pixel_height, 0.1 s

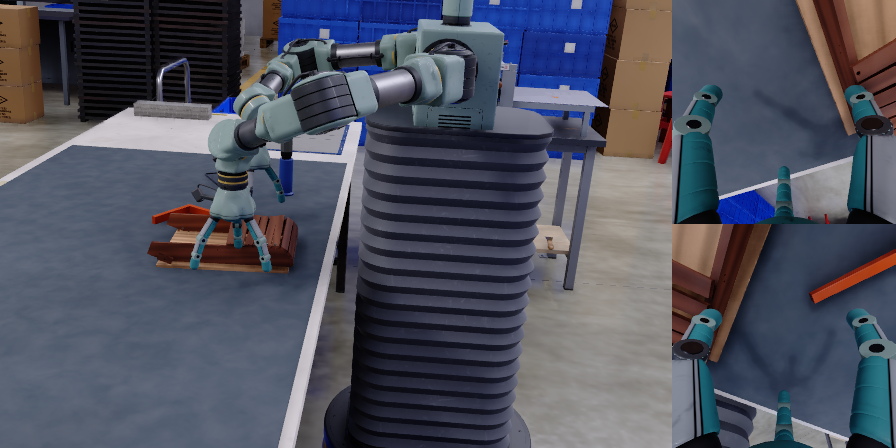R -183 589 1832, -1 100 0, 1 0 100, 142, tips 0 -82 146, 71 41 146, -71 41 147. L -181 588 1455, 1 100 0, 0 0 100, 142, tips 0 81 147, 71 -41 147, -71 -41 146. Base. Camera 652, 2 33 94, 100 -5 0

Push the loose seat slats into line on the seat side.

R252200063t500497499i500500500m500500500 L232256064t500504499i500500500m500500500 B500500500
